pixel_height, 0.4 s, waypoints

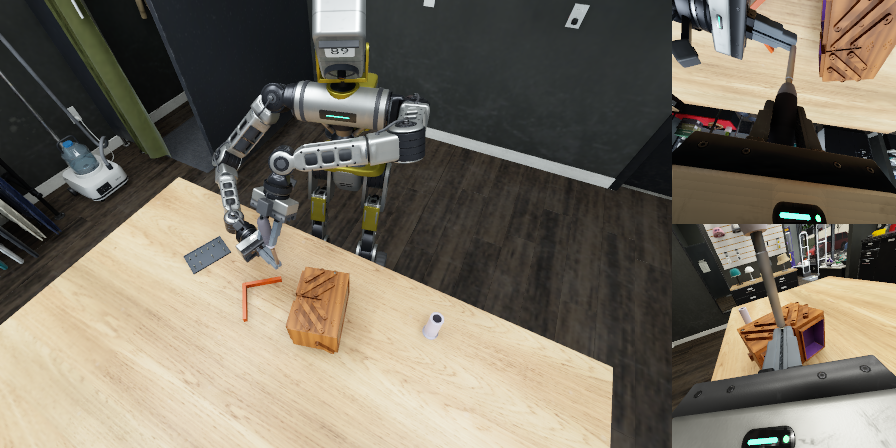R -204 815 506, 70 9 -70, -71 0 -71, 2. L -200 671 495, -29 85 -44, 83 -1 -56, 29. Base. Camera 1000, -3 78 62, 100 3 0

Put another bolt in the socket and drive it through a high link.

R275261196499500500498 L266237328500500500491 B500500500
